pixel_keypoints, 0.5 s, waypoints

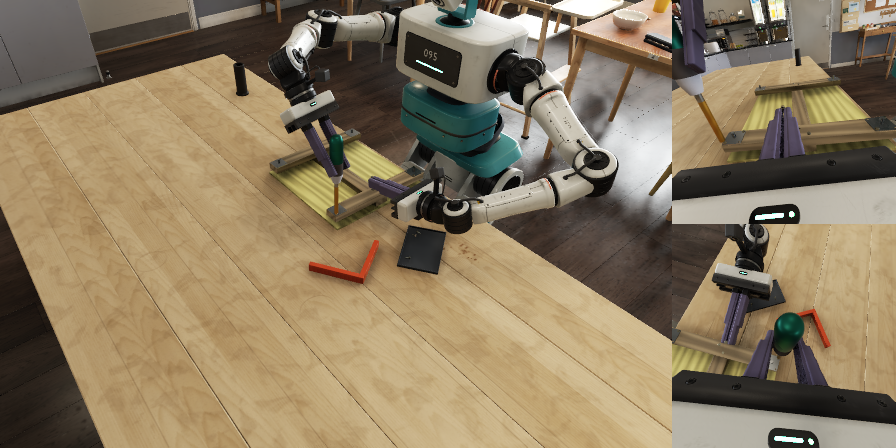R 4 -130 1149, 45 87 18, -70 47 -54, 32. L 99 -105 1270, -65 -34 68, 75 -43 50, 2. Base. Camera 839, -1 -76 -65

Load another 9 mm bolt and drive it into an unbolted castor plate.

R486320496512389489506394504 L573459500540436499536439502 B500500500
